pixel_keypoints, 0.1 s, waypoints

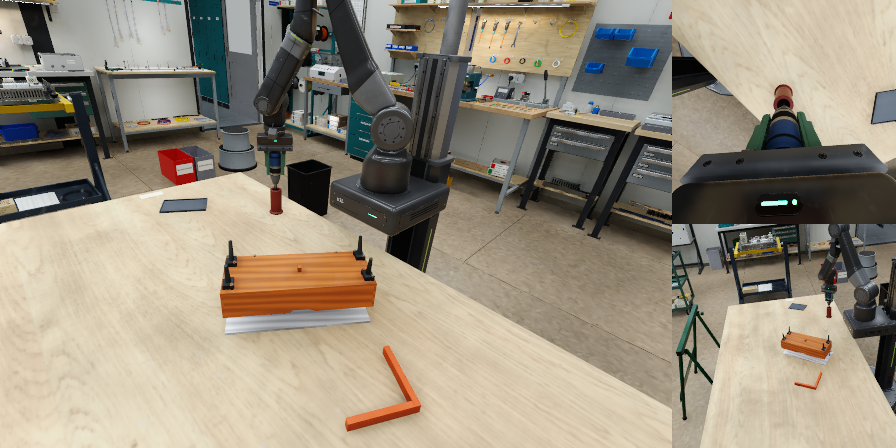R -203 -179 1138, -7 88 47, -98 2 -19, 36. Base. Camera 552, 7 -88 -48

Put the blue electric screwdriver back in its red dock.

R438374507446426506432426508 B500500500
